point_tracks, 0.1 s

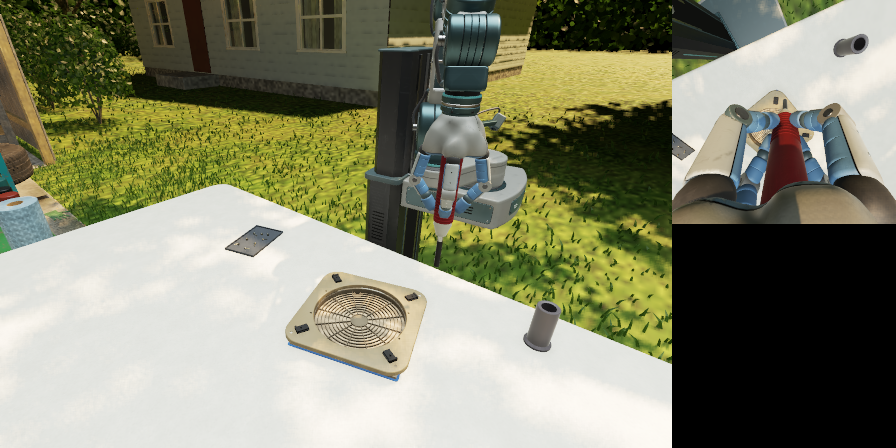R 198 -38 647, 1 88 47, -28 45 -85, 28, tips 0 -21 156, 24 0 157, 0 26 156, -23 0 157. Base. Camera 523, 0 -88 -47
0: (454.6, 135.9, 0.591)
1: (444.8, 196.9, 0.668)
2: (444.2, 207.6, 0.627)
3: (0.000, -0.021, 0.156)
4: (0.024, 0.000, 0.157)
5: (0.000, 0.026, 0.156)
6: (-0.023, 0.000, 0.157)
base: (0.000, 0.000, 0.000)

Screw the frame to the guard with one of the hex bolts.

0: (453.7, 134.8, 0.591)
1: (444.0, 197.5, 0.662)
2: (443.5, 204.8, 0.634)
3: (-0.001, 0.002, 0.144)
4: (-0.013, -0.002, 0.131)
5: (-0.003, -0.012, 0.131)
6: (0.017, -0.002, 0.131)
base: (0.010, 0.000, -0.001)
